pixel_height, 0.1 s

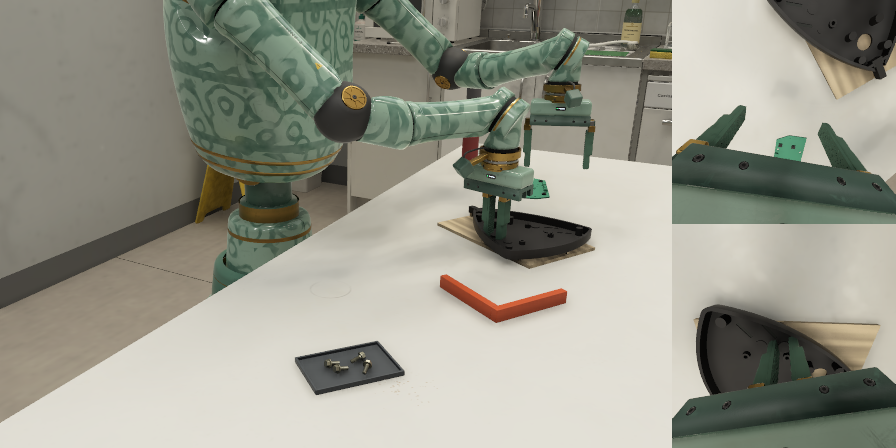R 283 431 1142, 2 100 2, -72 0 70, 15. L 437 350 1317, 1 100 -7, -96 3 28, 100. Base. Camera 455, 0 34 94, 100 0 0

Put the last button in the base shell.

R494229025500500500485 L554157105500500499500 B500500500
